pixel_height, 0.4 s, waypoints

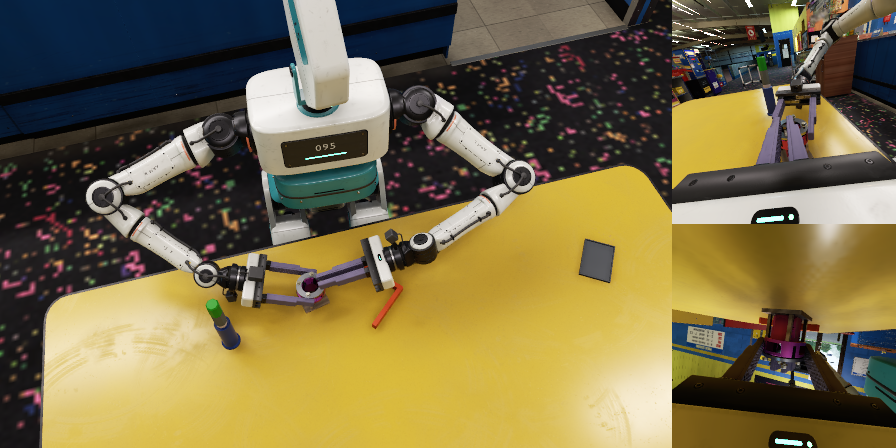R -129 1317 665, 97 23 -5, 5 0 100, 72. L -95 1276 662, -96 18 -22, -22 1 97, 11. Base. Camera 1379, -4 84 54, 100 5 0

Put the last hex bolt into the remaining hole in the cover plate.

R309286062500500500493 L322280100500500500490 B500500500
